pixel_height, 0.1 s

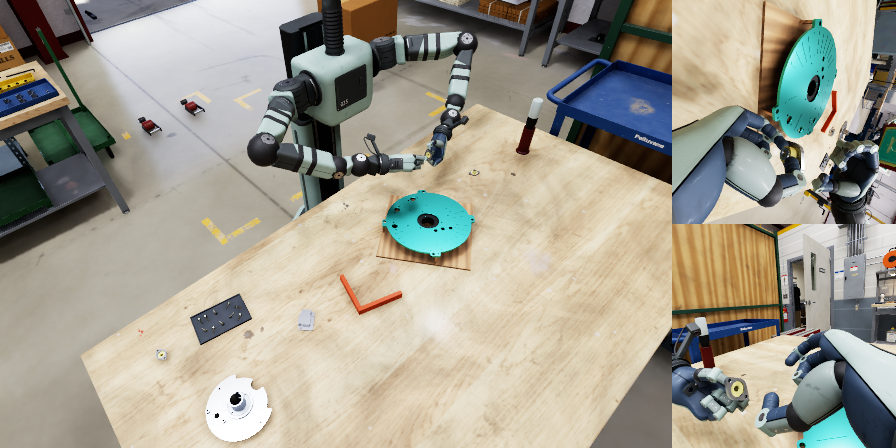R 204 823 1061, 64 45 62, 77 -34 -55, 23, tips 13 15 91, 14 64 91, 5 37 62, -9 34 55. L 245 851 1111, -68 -32 -66, -7 -87 49, 5, tips 15 -27 90, 15 -50 92, 5 -38 53, -9 -36 47. Base. Camera 983, -5 72 69, 100 7 0

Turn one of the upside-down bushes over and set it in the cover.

R418156154501499497501t500500500i500500500m500500500r500500500 L424156136494500507495t501495498i501505498m500500500r500500500
